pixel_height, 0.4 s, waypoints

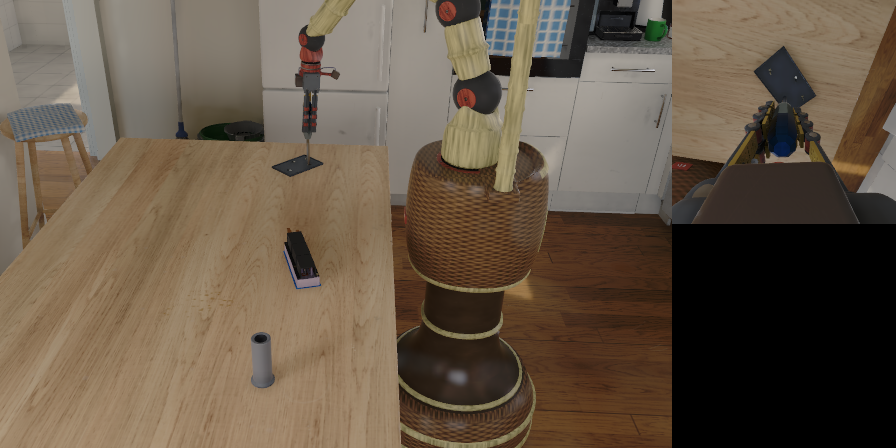R -80 795 2063, -5 100 -3, -17 2 99, 29. Base. Camera 944, 1 49 87, 100 -1 0

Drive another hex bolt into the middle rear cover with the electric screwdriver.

R307124149500508500486 B500500500
